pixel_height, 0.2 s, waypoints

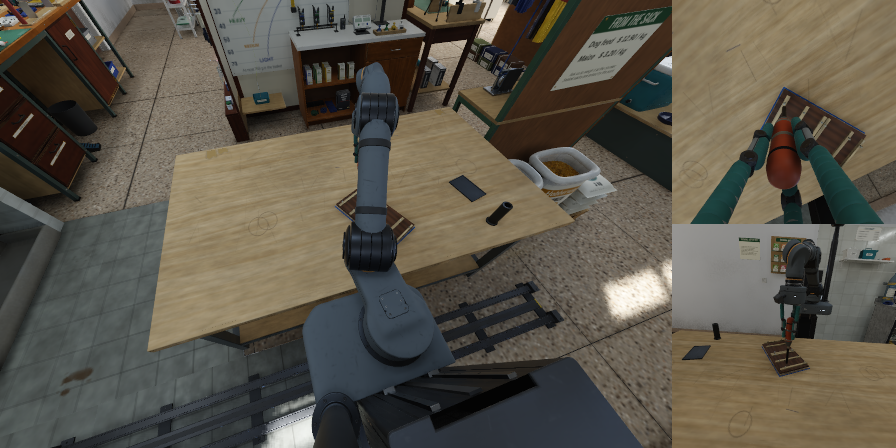R 104 603 709, 0 100 0, 91 0 42, 33. Base. Camera 805, 0 83 56, 100 0 0

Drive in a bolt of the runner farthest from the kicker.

R360160203501501500467 B500500500
